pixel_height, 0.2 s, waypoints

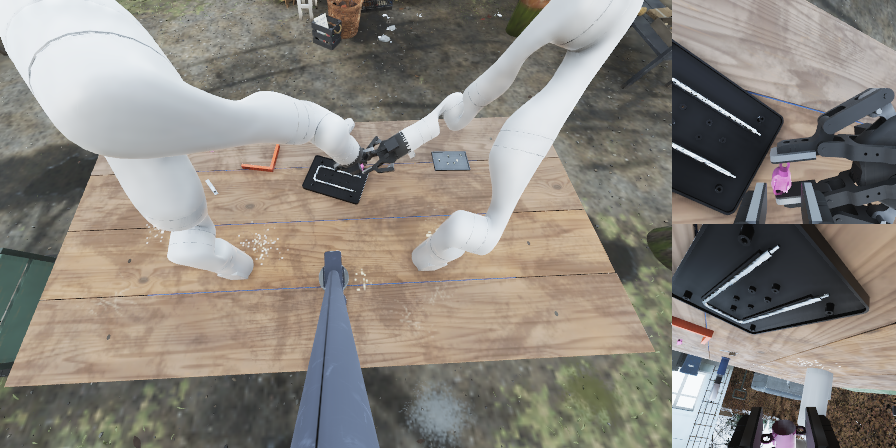R 107 655 477, -84 45 -29, 42 21 -88, 30. L 75 614 453, 34 87 37, 89 -42 19, 24. Camera 800, 0 93 36, 100 0 0

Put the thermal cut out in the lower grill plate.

R365164145500500500471 L358163177
